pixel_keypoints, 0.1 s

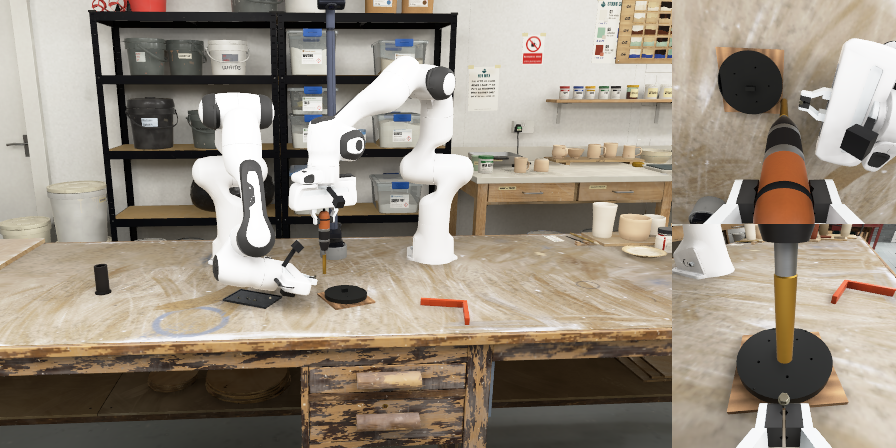R -71 164 1631, 91 16 38, 35 22 -91, 2. L -35 -14 1603, 0 97 23, -89 11 -45, 32. Camera 618, 0 -97 -24

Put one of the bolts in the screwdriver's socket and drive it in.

R442576504480583502481584507 L487429500484492504490490496
